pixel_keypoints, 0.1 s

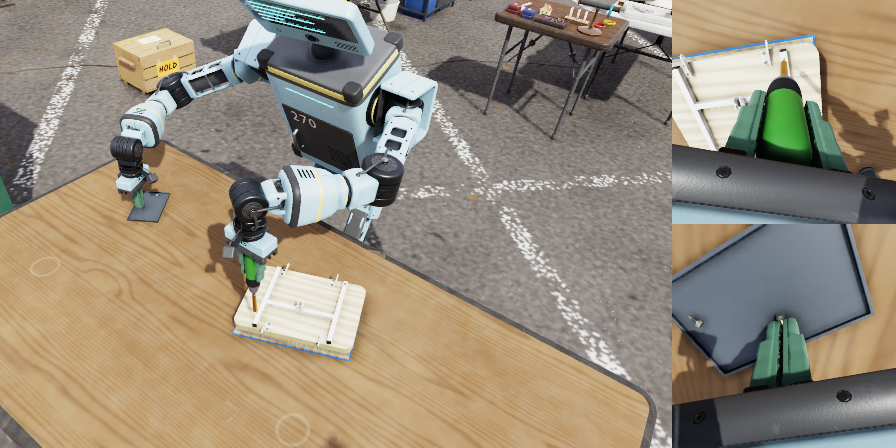R -631 -67 1664, -7 75 66, -26 62 -74, 2. L -190 109 1180, -7 75 65, -82 -41 39, 33. Base. Camera 1094, 7 -75 -65

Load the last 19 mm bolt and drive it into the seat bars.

R297422500307464502301472498 L414510499410563498423575501 B500500500
